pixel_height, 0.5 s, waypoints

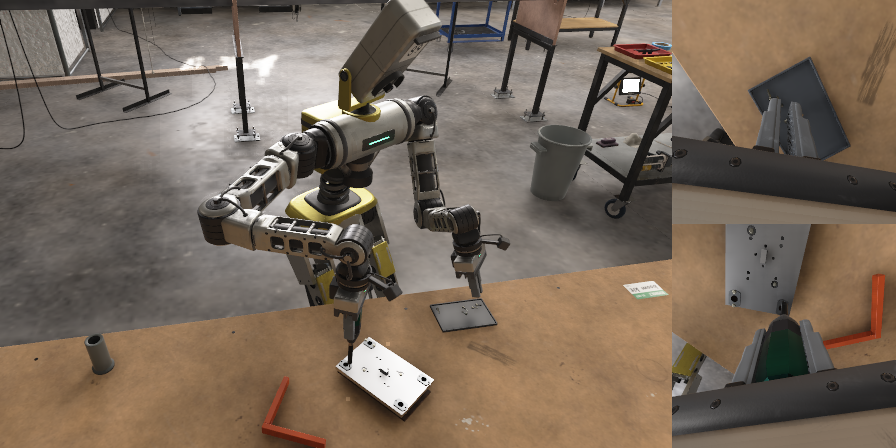R 50 758 733, 2 100 -1, -30 0 -95, 35. L 381 858 962, 30 94 -16, -48 0 -88, 9. Base. Camera 925, 1 57 82, 100 -2 0

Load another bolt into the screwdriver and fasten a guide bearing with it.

R351325169500500500490 L483289062501443503501 B500500500
